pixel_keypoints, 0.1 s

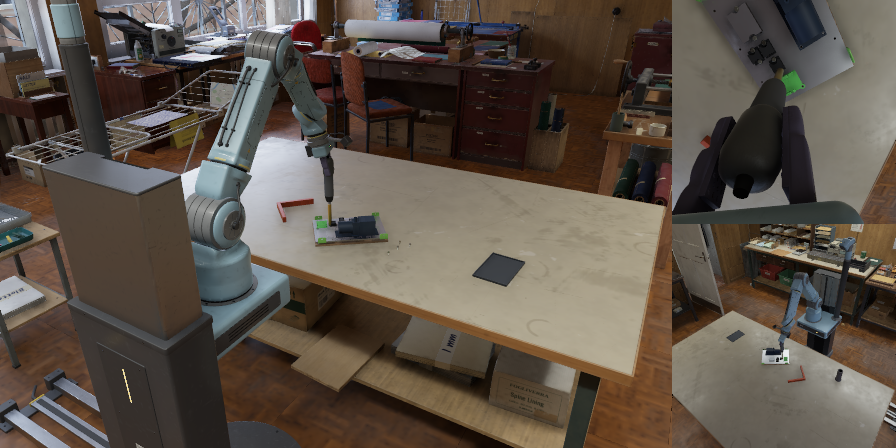R -25 -160 1630, 27 89 37, -23 43 -87, 34. Base. Camera 1543, -2 -90 -44

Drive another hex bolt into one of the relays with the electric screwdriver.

R480366501492419497490425505
